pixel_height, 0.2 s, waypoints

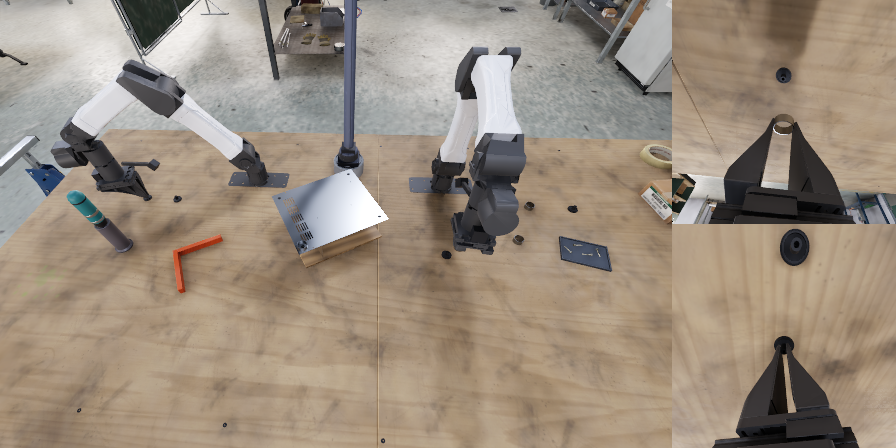R -640 699 699, 2 100 -3, 21 -3 -98, 7. L 278 623 432, -5 98 -20, 98 1 -18, 25. Camera 719, -3 78 62, 100 4 0

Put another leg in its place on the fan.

R144193020500499500495 L442233106500515499498
